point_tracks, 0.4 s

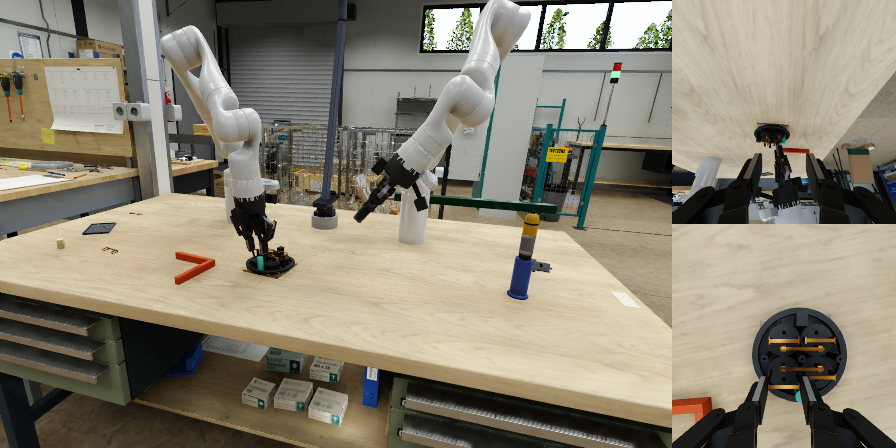R -209 53 964, 4 89 45, 88 18 -43, 35. L 67 -31 843, -62 69 37, -26 27 -93, 47. Camera 410, 3 -96 -29
0: (249.1, 201.5, 0.910)
1: (247.7, 241.1, 0.976)
2: (264.3, 245.3, 0.952)
10: (400.0, 171.0, 0.798)
11: (361.3, 213.0, 0.811)
12: (366.7, 206.2, 0.874)

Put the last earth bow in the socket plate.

0: (250.9, 199.6, 0.920)
1: (249.4, 240.9, 0.977)
2: (263.1, 244.1, 0.957)
10: (400.0, 171.0, 0.798)
11: (361.3, 213.0, 0.811)
12: (366.7, 206.1, 0.874)
